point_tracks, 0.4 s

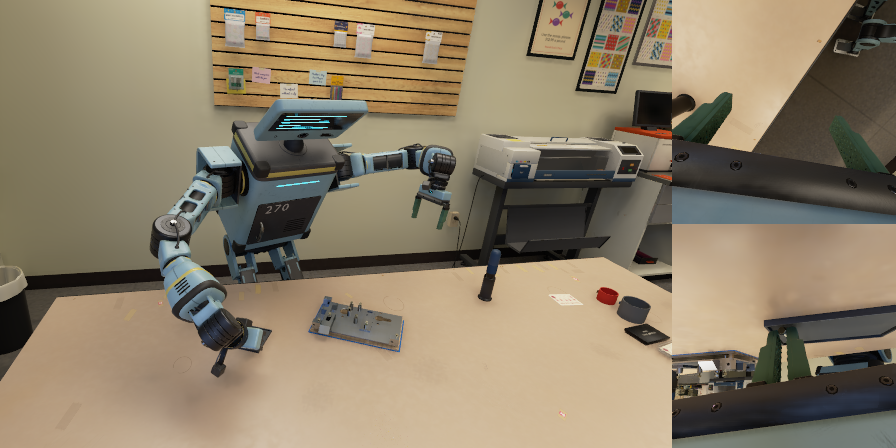R -218 320 1053, 19 41 89, -97 -5 23, 8. L 329 -13 1416, -21 94 28, -59 -34 73, 110. Base. Camera 731, 7 -92 -38
0: (235.3, 334.7, 0.946)
1: (258.9, 342.3, 1.049)
2: (249.2, 341.0, 1.056)
10: (435.0, 187.4, 1.383)
11: (412.7, 213.5, 1.464)
12: (439.8, 225.6, 1.368)
base: (0.000, 0.000, 0.000)

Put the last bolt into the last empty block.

0: (238.1, 324.5, 0.943)
1: (260.4, 334.1, 1.046)
2: (251.3, 333.0, 1.052)
